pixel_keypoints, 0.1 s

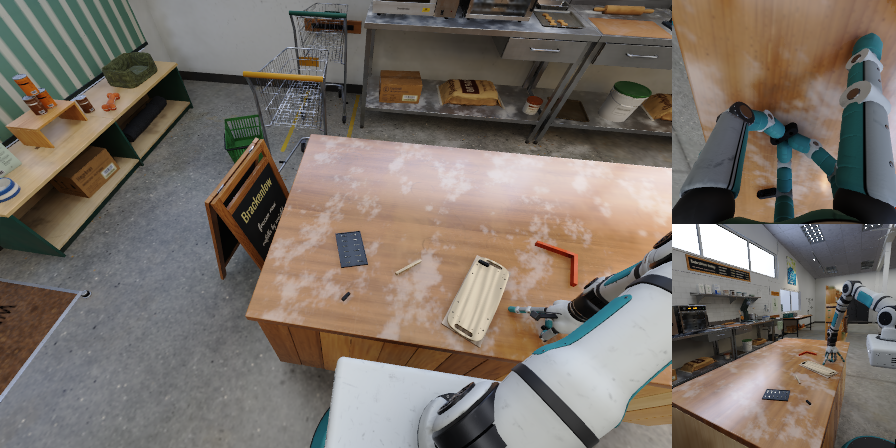R 639 324 888, 0 62 78, 83 -44 35, 10, tips 0 -12 133, 104 -34 137, 7 11 133, -7 11 133, -99 -32 140. Base. Camera 900, 0 -62 -78

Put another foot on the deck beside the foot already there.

R733636502707661503711656499t500505497i496501503m499495497r502496497l506502504 B500500500
